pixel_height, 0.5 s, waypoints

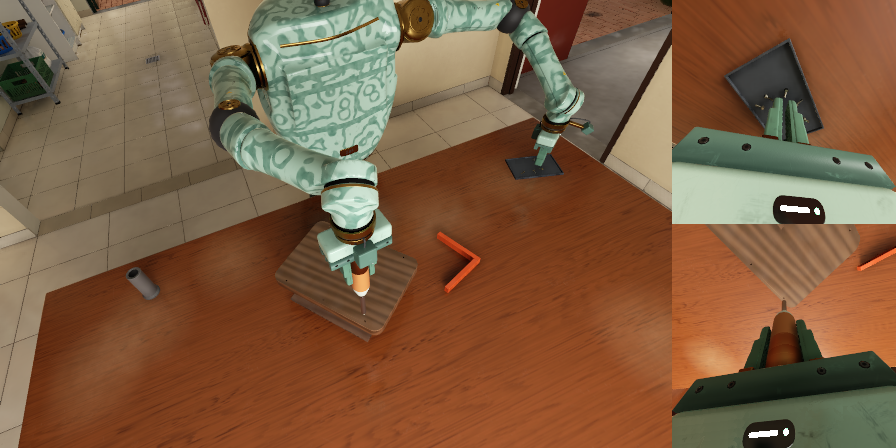R -22 554 365, 0 100 0, 90 0 43, 34. L 555 804 903, 0 100 0, -60 0 -80, 7. Base. Camera 840, -9 75 65, 99 11 0

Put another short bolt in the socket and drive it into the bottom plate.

R358271287500500500490 L539160034500500500502 B500500500
